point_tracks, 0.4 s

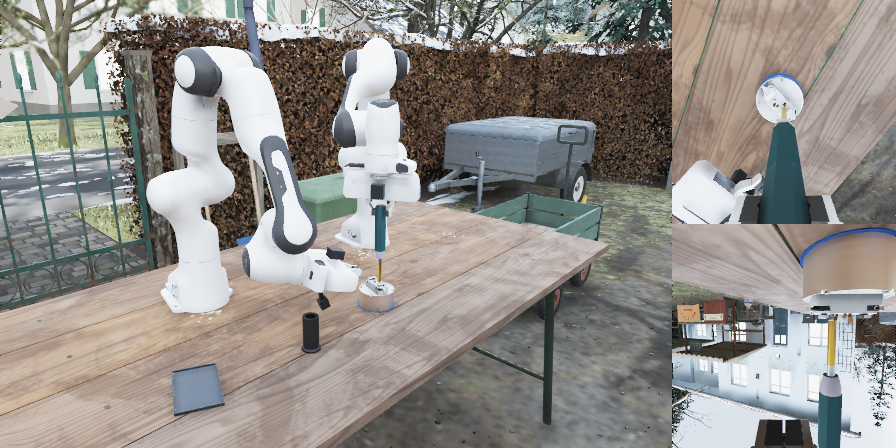R 47 119 1224, 90 11 41, -37 -27 89, 2. L 119 -34 1275, 1 96 29, 95 8 -30, 28. Camera 1387, 0 -95 -30
0: (309.9, 266.1, 1.175)
1: (355.2, 271.0, 1.215)
2: (351.7, 268.0, 1.234)
10: (380.7, 165.5, 1.240)
11: (388.6, 211.0, 1.268)
12: (370.9, 209.6, 1.282)

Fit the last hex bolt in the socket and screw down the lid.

0: (309.9, 266.1, 1.175)
1: (355.1, 270.9, 1.216)
2: (351.9, 268.1, 1.233)
10: (380.2, 159.0, 1.233)
11: (382.9, 204.5, 1.265)
12: (375.5, 203.9, 1.272)
